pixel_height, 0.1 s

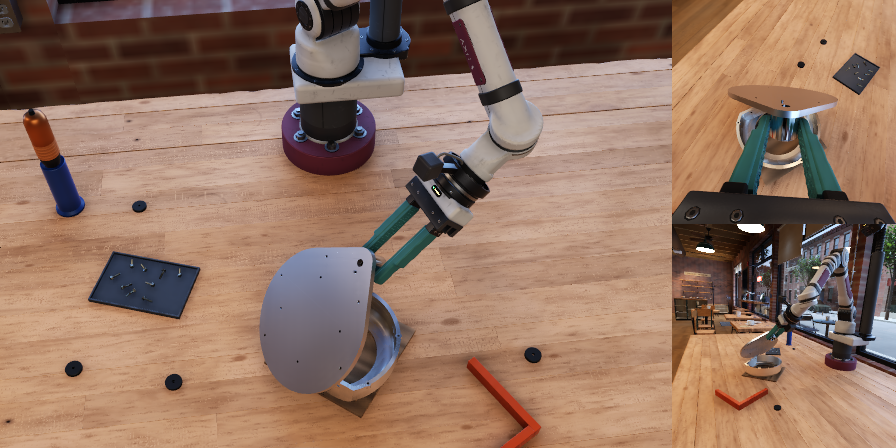R 51 770 577, -67 68 -31, -42 0 91, 32. Camera 954, 0 77 64, 100 0 0

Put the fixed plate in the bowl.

R386268159494500513469
